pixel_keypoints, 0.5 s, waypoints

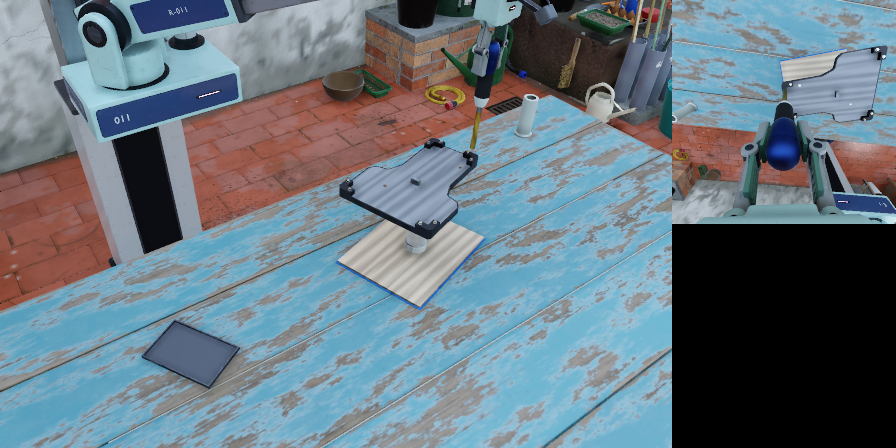R 277 -296 1087, -2 75 66, -72 45 -53, 34. Base. Camera 878, 0 -76 -65

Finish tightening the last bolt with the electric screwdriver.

R660163503650256494644262510 B500500500
